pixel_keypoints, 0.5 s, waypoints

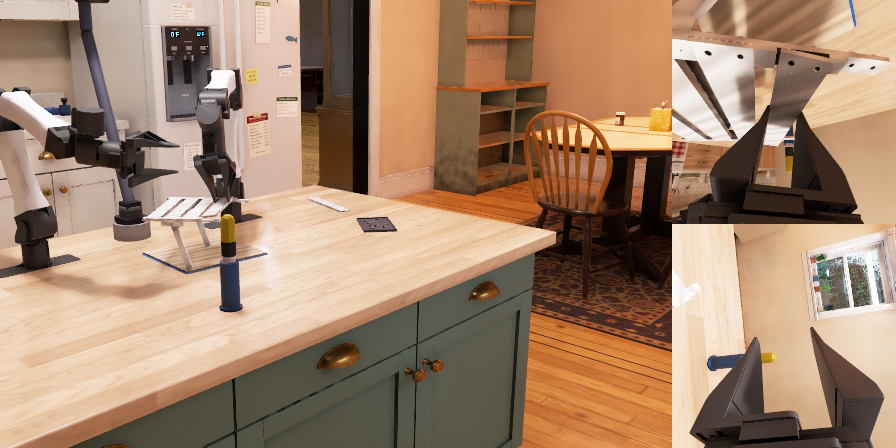R -357 -144 1616, 99 14 -7, 11 -95 -29, 55. L -286 -63 1839, 11 95 -29, 99 -13 -8, 30. Camera 548, 0 -97 -25

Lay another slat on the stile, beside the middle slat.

R286390500337424499339378501 L383395498393461500378464500
